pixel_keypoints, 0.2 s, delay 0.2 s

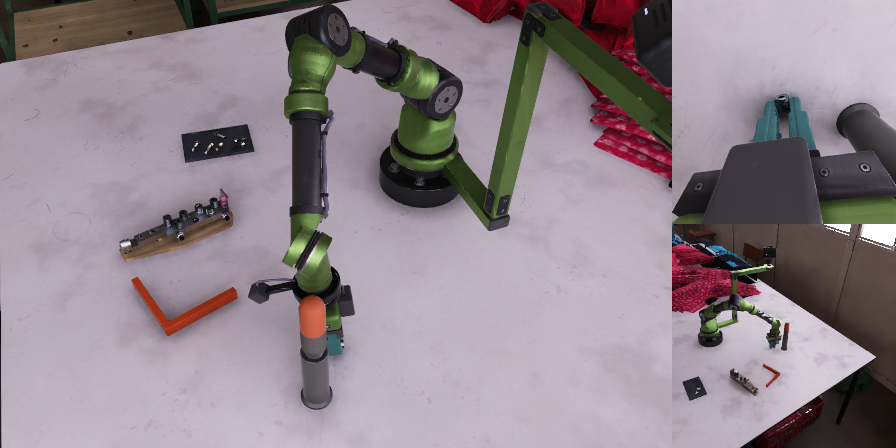R -7 186 1010, 15 69 71, 11 70 -71, 14. Camera 858, -1 -71 -70

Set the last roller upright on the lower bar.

R479580488489643487489666490
